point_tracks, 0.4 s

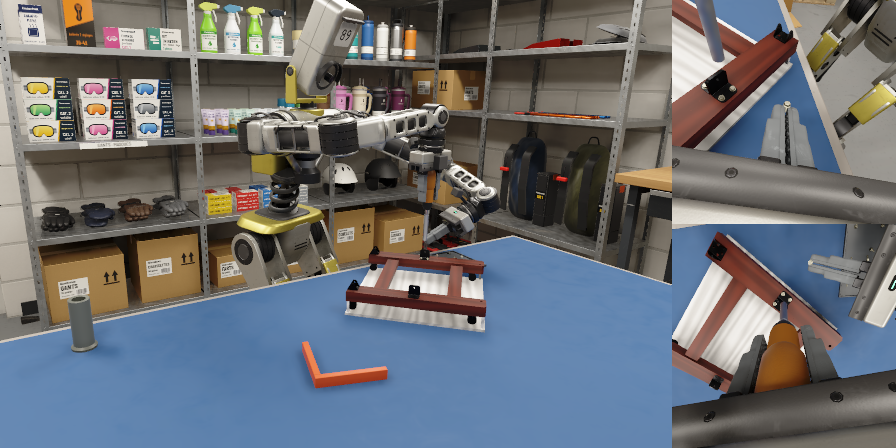R 244 -74 1340, -1 96 27, 79 -16 59, 35. L 266 44 1453, -84 54 -4, -21 -24 95, 2. Base. Camera 507, 1 -96 -26
0: (430.0, 150.0, 1.308)
1: (420.0, 196.6, 1.324)
2: (434.1, 194.0, 1.357)
10: (462.0, 215.6, 1.458)
11: (426.1, 237.2, 1.463)
12: (428.9, 239.2, 1.443)
base: (0.000, 0.000, 0.000)

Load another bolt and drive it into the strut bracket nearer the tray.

0: (421.7, 138.9, 1.354)
1: (416.5, 183.4, 1.381)
2: (421.6, 182.6, 1.393)
10: (447.4, 218.3, 1.499)
11: (415.9, 233.1, 1.450)
12: (420.9, 234.7, 1.434)
